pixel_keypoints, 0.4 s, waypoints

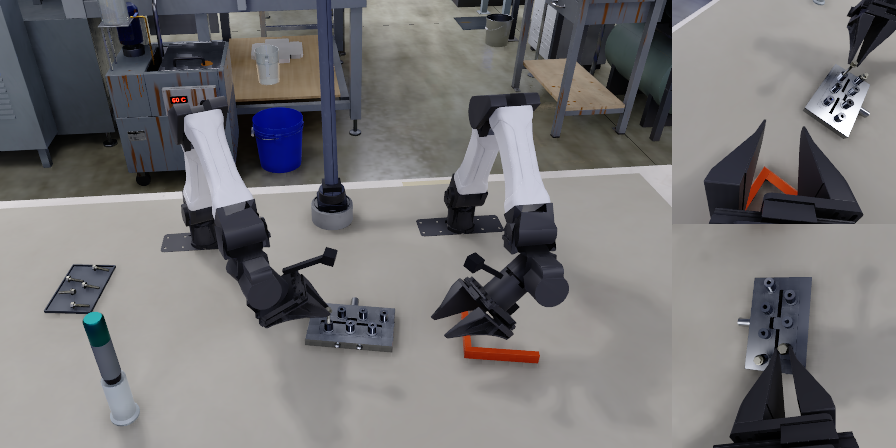R -22 157 1121, 54 62 57, 13 61 -78, 14. L 188 173 1059, -71 69 16, -34 -53 77, 45. Camera 847, -1 -81 -58

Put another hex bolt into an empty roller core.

R449570502486618499488634503 L656577499597628501614665501
